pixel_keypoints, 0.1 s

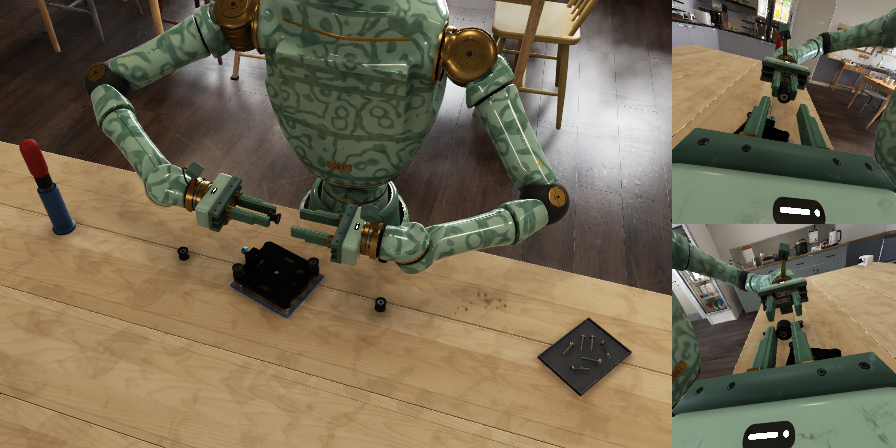R -131 -17 1103, 95 27 -14, -29 66 -69, 21. L -63 -1 1087, -95 -21 21, 30 -67 68, 39. Base. Camera 917, 2 -71 -71

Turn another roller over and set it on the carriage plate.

R377466499439478491432497495 L527518501470483498460512502 B500500500
